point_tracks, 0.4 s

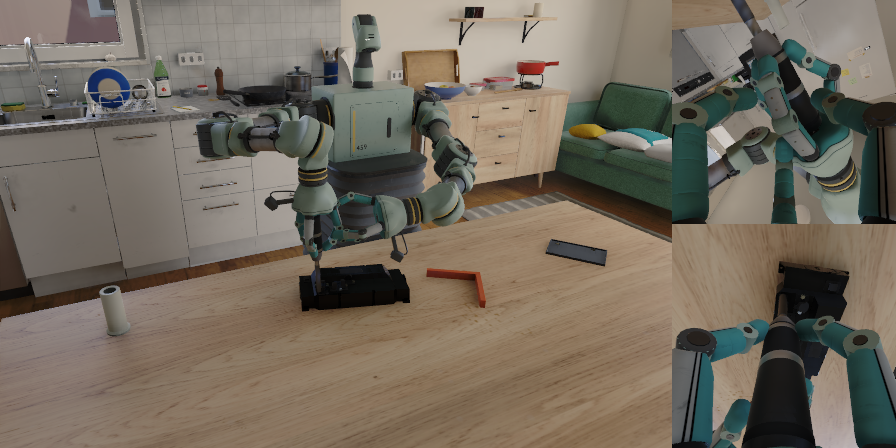R -41 49 1034, 3 90 43, 25 -43 87, 23, tips 0 -22 145, 18 9 145, -15 7 144. L 2 6 1028, -98 20 -7, 16 42 -89, 53, tips 0 35 147, 30 -17 146, -30 -17 147. Base. Camera 625, -1 -91 -41
0: (313.0, 194.1, 0.982)
1: (313.1, 250.3, 1.015)
2: (318.8, 241.0, 1.053)
3: (0.000, -0.022, 0.145)
4: (0.018, 0.009, 0.145)
5: (-0.015, 0.007, 0.144)
10: (389.9, 214.4, 1.037)
11: (338.7, 233.2, 0.995)
12: (333.3, 218.5, 1.061)
13: (0.000, 0.035, 0.147)
14: (0.030, -0.017, 0.146)
15: (-0.030, -0.017, 0.147)
base: (0.000, 0.000, 0.000)

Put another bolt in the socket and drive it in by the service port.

0: (313.0, 194.0, 0.982)
1: (314.1, 248.6, 1.021)
2: (317.9, 242.4, 1.046)
3: (0.002, 0.001, 0.133)
4: (-0.006, -0.010, 0.127)
5: (0.000, -0.002, 0.135)
10: (371.9, 218.5, 1.035)
11: (319.8, 237.5, 0.993)
12: (315.5, 222.6, 1.058)
15: (-0.031, -0.017, 0.147)
